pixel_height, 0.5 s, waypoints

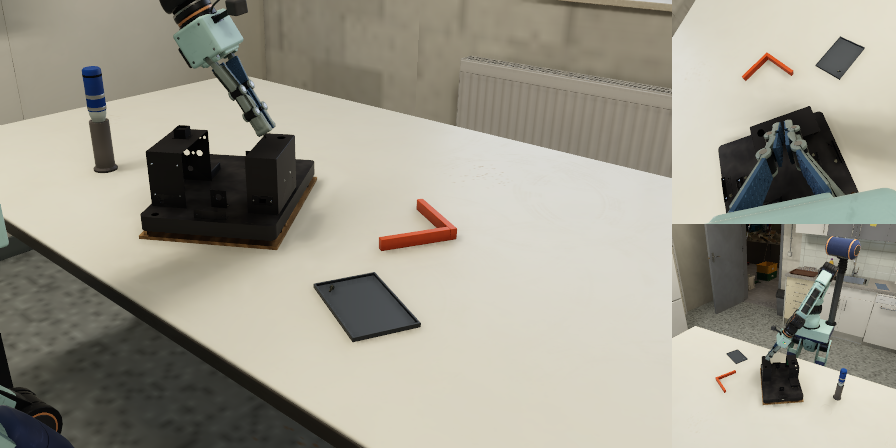R -122 337 1120, 51 85 -14, -27 0 -96, 5. Base. Camera 514, 0 42 91, 100 0 0

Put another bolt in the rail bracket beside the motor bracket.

R250122176499424526495 B500500500
